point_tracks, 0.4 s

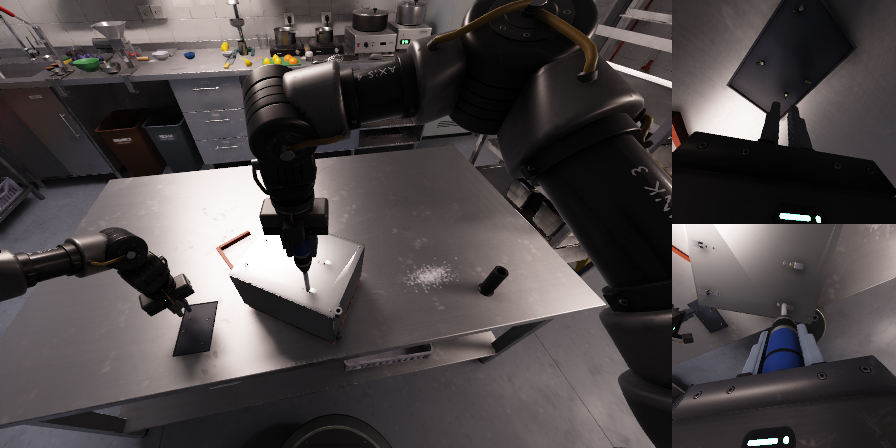R -68 52 511, 0 68 73, 100 -1 0, 37. L -444 251 745, 1 68 73, -79 45 -41, 12. Base. Camera 1516, 0 -68 -73
0: (293.4, 205.5, 0.422)
1: (286.5, 249.4, 0.510)
2: (315.0, 249.2, 0.511)
10: (162.1, 288.6, 0.658)
11: (176.8, 312.3, 0.739)
12: (188.3, 305.8, 0.752)
base: (0.000, 0.000, 0.000)

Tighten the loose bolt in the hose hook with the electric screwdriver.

0: (285.0, 199.4, 0.418)
1: (288.8, 244.6, 0.506)
2: (299.1, 244.6, 0.506)
10: (162.1, 288.7, 0.657)
11: (176.8, 312.4, 0.738)
12: (188.4, 305.9, 0.752)
